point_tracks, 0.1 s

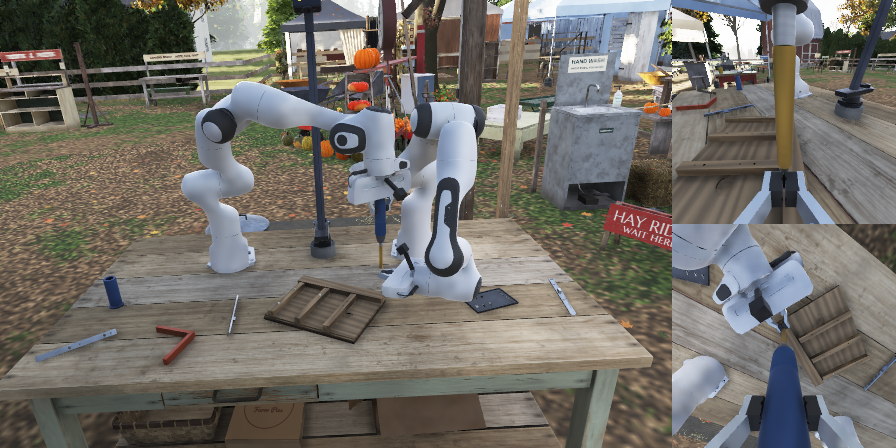R 128 -46 1310, 6 93 37, -86 23 -46, 32. L 147 153 1386, -87 -9 48, 48 -35 80, 2. Camera 798, -5 -92 -38
0: (378.4, 167.0, 1.266)
1: (386.4, 205.4, 1.322)
2: (371.9, 209.3, 1.298)
10: (420.5, 278.9, 1.328)
11: (384.2, 271.5, 1.395)
12: (381.4, 274.6, 1.378)

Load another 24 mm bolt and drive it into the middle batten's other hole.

0: (378.2, 167.4, 1.266)
1: (381.8, 206.9, 1.315)
2: (376.1, 208.4, 1.306)
10: (420.5, 278.9, 1.328)
11: (384.1, 271.6, 1.395)
12: (381.5, 274.4, 1.378)
